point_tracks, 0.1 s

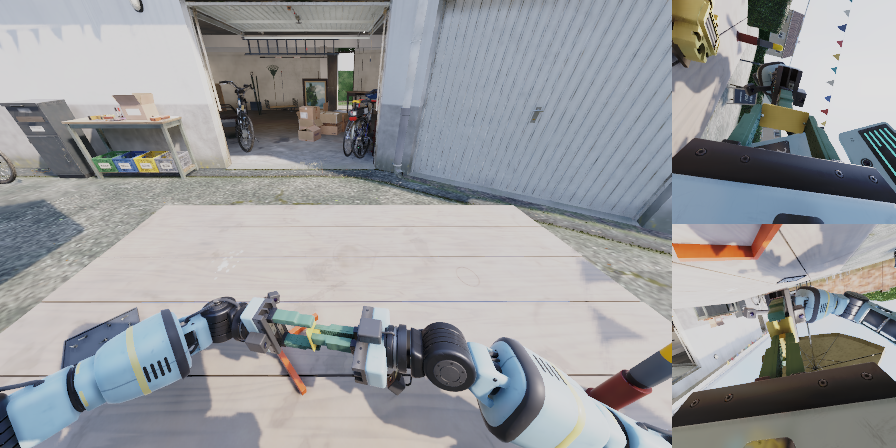R -29 202 409, -95 1 31, -26 53 -81, 7. L -46 202 416, 95 0 -31, -17 -84 -51, 60. Base. Camera 563, 0 -83 -56
0: (386.1, 344.2, 0.372)
1: (321.3, 327.1, 0.420)
2: (316.7, 340.7, 0.399)
10: (255.5, 323.3, 0.452)
11: (305.0, 318.4, 0.395)
12: (314.7, 344.1, 0.436)
base: (0.000, 0.000, 0.000)

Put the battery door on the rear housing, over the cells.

0: (385.6, 344.3, 0.373)
1: (320.2, 328.8, 0.417)
2: (316.7, 339.1, 0.401)
10: (256.2, 323.4, 0.452)
11: (306.1, 319.5, 0.396)
12: (315.1, 343.3, 0.434)
